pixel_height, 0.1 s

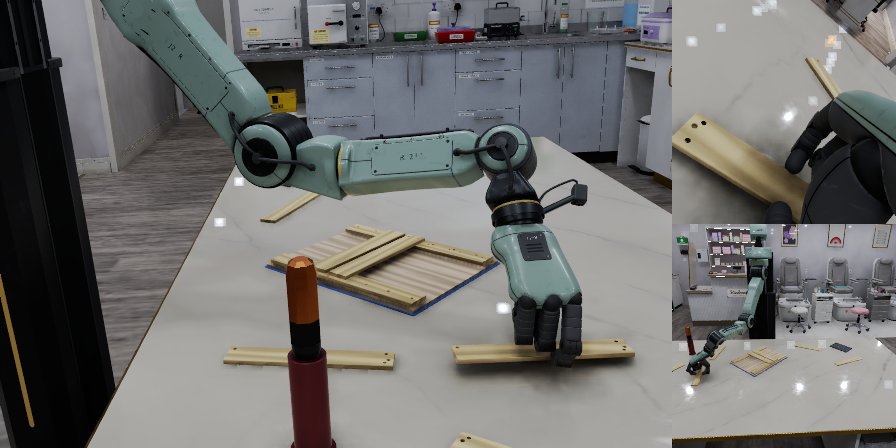R 244 435 745, 1 100 0, 6 0 -100, 17, tips 23 31 129, 23 82 130, 8 54 76, -13 52 68. Base. Camera 445, -2 32 95, 100 5 0

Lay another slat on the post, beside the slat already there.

R543338028501497500485t501507498i501494498m500500500r500499501
